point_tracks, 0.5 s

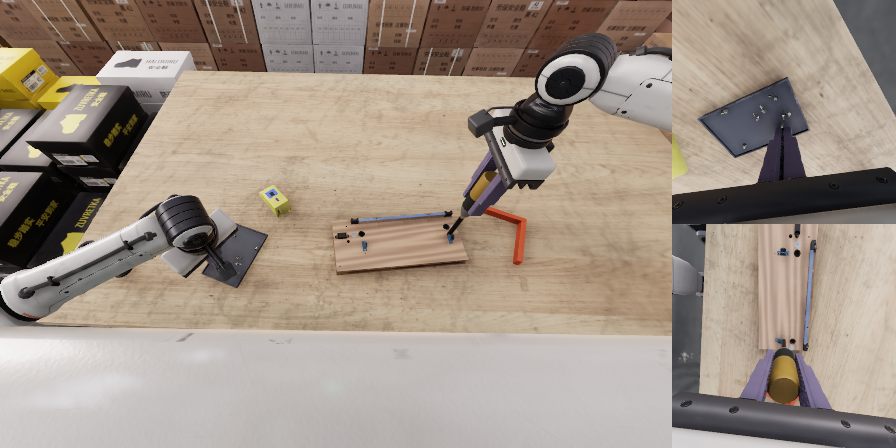R 277 -46 529, 0 51 86, 1 -86 51, 34. L -286 82 623, -25 33 91, -60 68 -41, 2. Base. Camera 593, 0 -52 -86
0: (506.6, 156.5, 0.426)
1: (476.6, 211.4, 0.515)
2: (469.7, 189.6, 0.543)
10: (203.8, 244.3, 0.514)
11: (210.5, 260.9, 0.619)
12: (217.8, 254.1, 0.628)
base: (0.000, 0.000, 0.000)

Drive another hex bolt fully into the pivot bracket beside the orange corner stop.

0: (504.6, 158.7, 0.431)
1: (474.7, 210.8, 0.522)
2: (469.2, 193.0, 0.545)
10: (203.9, 244.5, 0.515)
11: (210.5, 261.3, 0.619)
12: (218.1, 254.2, 0.629)
